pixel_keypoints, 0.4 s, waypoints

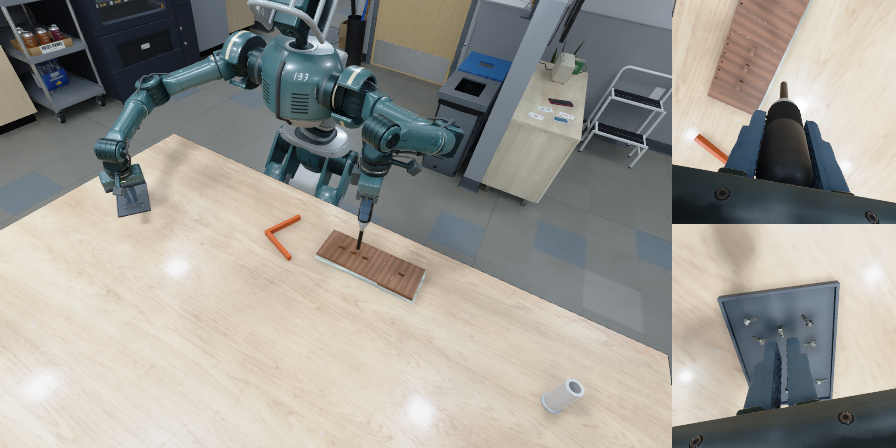R -660 -84 1151, -18 57 80, -85 32 -42, 7. L 71 -33 849, -9 70 71, -25 68 -70, 33. Base. Camera 1612, 9 -70 -71

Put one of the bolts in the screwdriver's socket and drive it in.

R286427510304462511292467507 L537416499528482513530473486 B500500500
